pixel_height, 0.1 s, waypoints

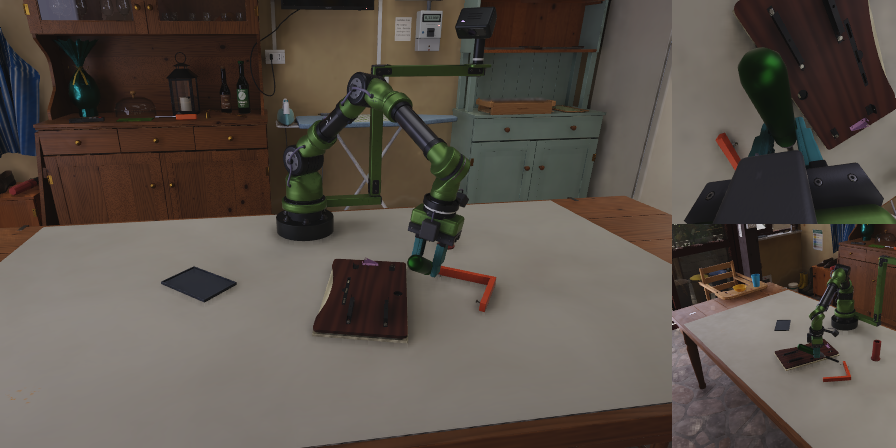R 186 423 848, -13 99 7, -85 -14 51, 33. Camera 507, 0 36 93, 100 0 0

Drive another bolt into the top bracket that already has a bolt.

R425266082499501500467
